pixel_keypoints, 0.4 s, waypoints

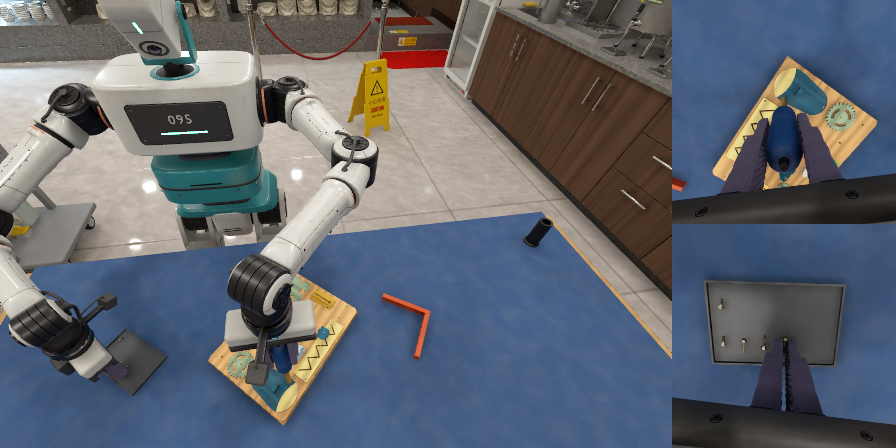R -499 340 695, -2 68 74, 82 43 -37, 5. L -101 251 564, -3 68 73, -99 10 -13, 32. Base. Camera 768, 2 -68 -73

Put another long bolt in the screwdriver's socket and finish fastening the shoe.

R256689501282714498286721502 L438657499433700500456694498 B500500500
